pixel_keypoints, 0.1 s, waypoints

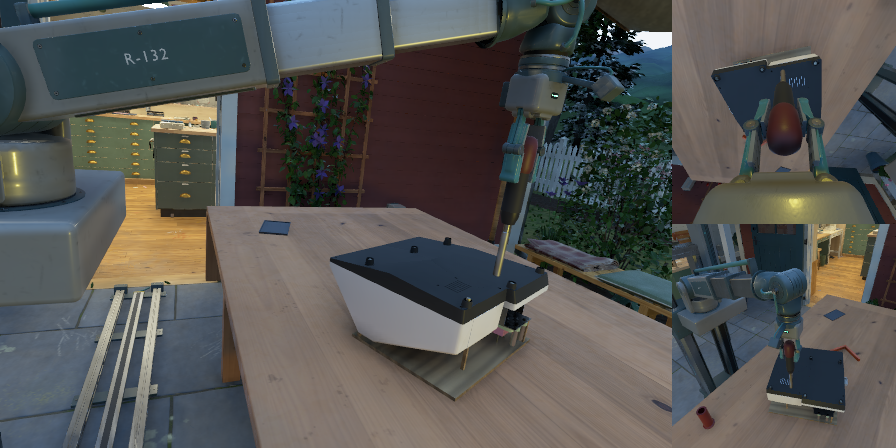R 274 -78 592, -10 96 26, -81 7 -58, 33. Base. Camera 1163, 10 -96 -26

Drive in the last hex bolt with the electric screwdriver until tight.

R673273423663408420648408435 B500500500
